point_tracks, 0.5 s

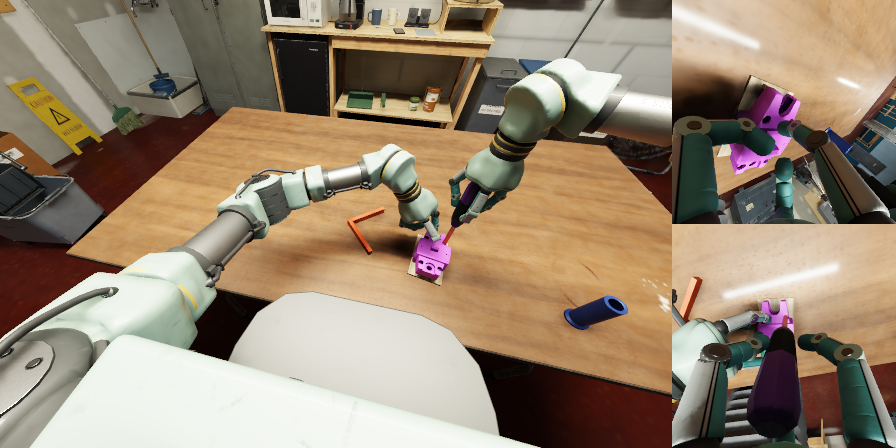R 297 -34 509, -1 62 79, 55 66 -51, 37, tips 0 -27 147, 23 13 147, -22 13 146. L 262 20 609, 59 60 53, 67 -74 9, 9, tips 0 0 146, 17 -9 108, -16 -9 108. Base. Camera 559, 0 -63 -78
0: (495.9, 164.6, 0.415)
1: (455.2, 200.4, 0.524)
2: (476.4, 216.1, 0.495)
3: (0.000, -0.027, 0.147)
4: (0.023, 0.013, 0.147)
5: (-0.022, 0.013, 0.146)
10: (413.7, 201.4, 0.544)
11: (434.9, 226.4, 0.610)
12: (428.1, 234.4, 0.607)
13: (0.000, 0.000, 0.146)
14: (0.017, -0.009, 0.108)
15: (-0.016, -0.009, 0.108)
base: (0.000, 0.000, 0.000)

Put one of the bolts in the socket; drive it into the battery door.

0: (495.9, 164.6, 0.415)
1: (456.9, 201.7, 0.521)
2: (474.5, 214.7, 0.497)
3: (0.000, -0.021, 0.146)
4: (0.020, 0.011, 0.147)
5: (-0.020, 0.011, 0.147)
10: (413.7, 201.5, 0.545)
11: (435.0, 226.4, 0.610)
12: (428.1, 234.5, 0.607)
13: (0.000, 0.000, 0.147)
14: (0.017, -0.010, 0.108)
